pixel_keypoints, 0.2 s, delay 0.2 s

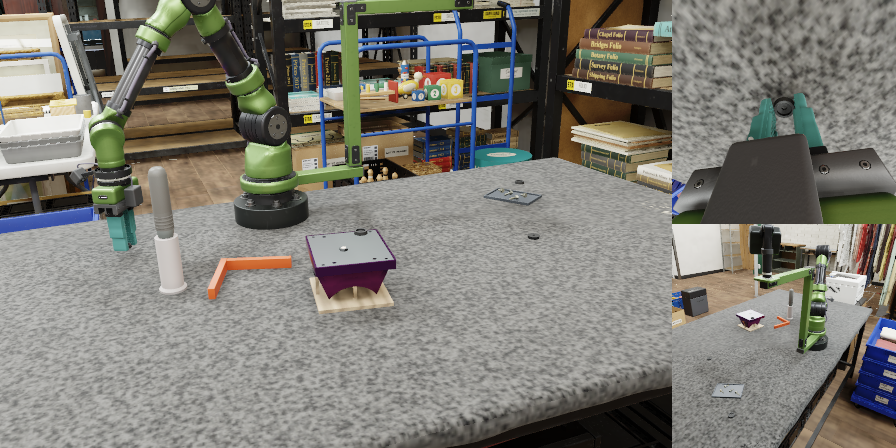R -421 35 1245, 4 94 33, -19 34 -92, 23. Camera 467, -4 -94 -34

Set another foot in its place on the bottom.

R298406454312492454302502458
